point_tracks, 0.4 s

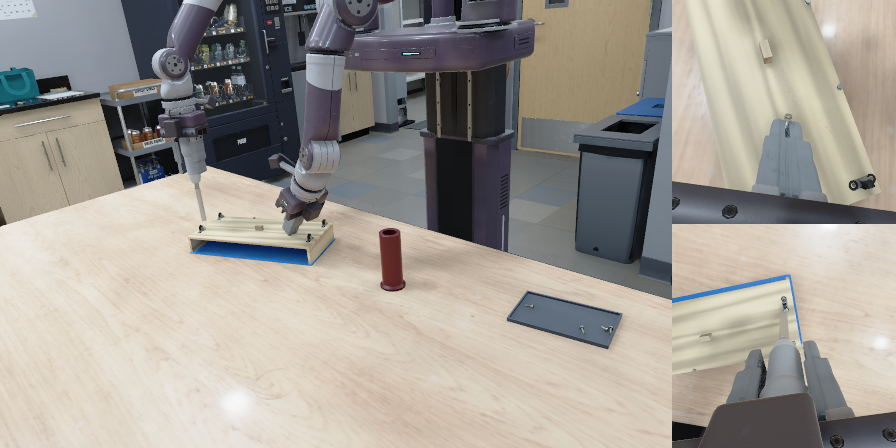R -324 -128 1146, 10 93 36, -92 -6 40, 35. L -100 7 1116, -31 61 73, 73 -33 59, 2. Base. Camera 487, -10 -92 -39
0: (180.2, 113.0, 1.102)
1: (201.4, 166.6, 1.135)
2: (181.7, 166.3, 1.157)
10: (304.3, 190.3, 1.029)
11: (293.4, 224.5, 1.123)
12: (285.7, 227.7, 1.110)
base: (0.000, 0.000, 0.000)

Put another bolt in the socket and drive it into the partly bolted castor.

0: (195.2, 102.5, 1.098)
1: (213.1, 156.3, 1.120)
2: (206.6, 157.4, 1.131)
10: (304.1, 186.9, 1.027)
11: (293.0, 221.5, 1.120)
12: (285.8, 224.5, 1.108)
